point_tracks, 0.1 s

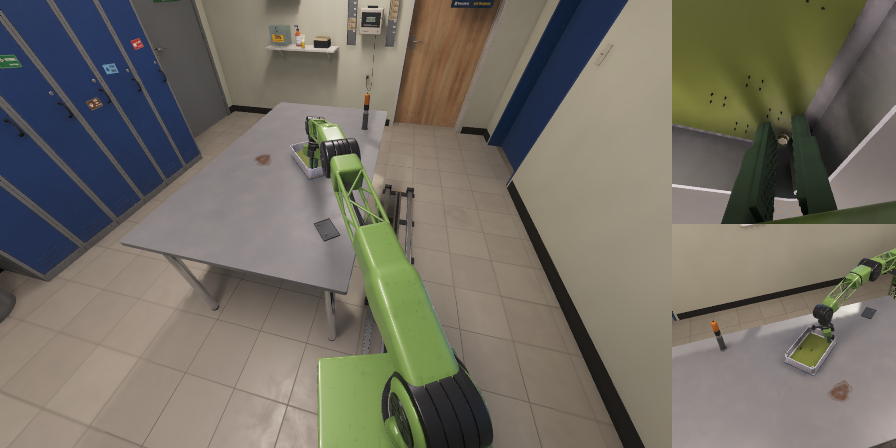R -127 -293 1289, -9 81 57, 88 33 -33, 15. Base. Head -4 46. Camera 745, 0 -69 -72
0: (313.2, 149.3, 1.220)
1: (309.7, 169.9, 1.294)
2: (315.1, 171.5, 1.283)
base: (0.000, 0.000, 0.000)
head: (-0.069, 0.803)

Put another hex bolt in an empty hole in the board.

0: (313.2, 148.9, 1.218)
1: (309.7, 169.5, 1.293)
2: (315.1, 171.1, 1.281)
